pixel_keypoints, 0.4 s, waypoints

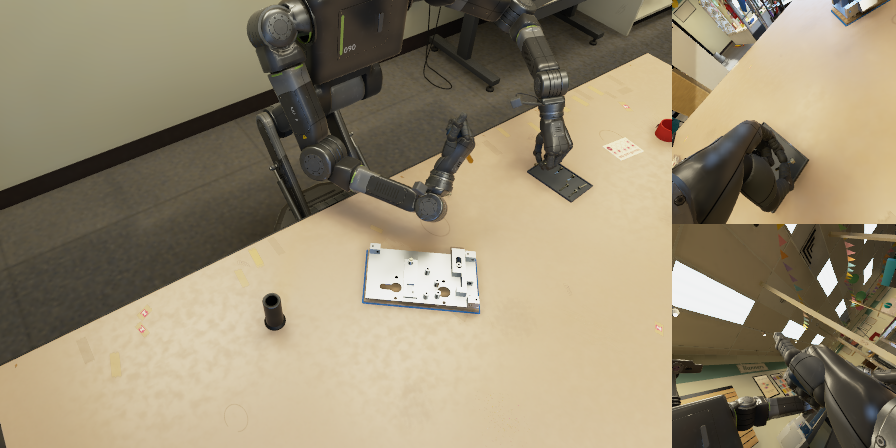R 261 -257 1255, -23 -94 24, 83 -32 -46, 0, tips 68 94 79, 21 44 82, 5 38 78, -11 33 73, -28 43 76. L 566 -163 1480, -2 60 80, -25 -78 58, 0, tips 18 -38 106, 19 -52 108, 6 -44 69, -10 -41 62, -22 -40 56. Base. Camera 1057, 0 -64 -77

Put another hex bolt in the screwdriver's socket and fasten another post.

R620406503608336498617332498t497501501i500499494m500501494r500500494l500500498 L710359489686405487689413487t500498499i501502498m501500500r500500500l501500500 B500500500
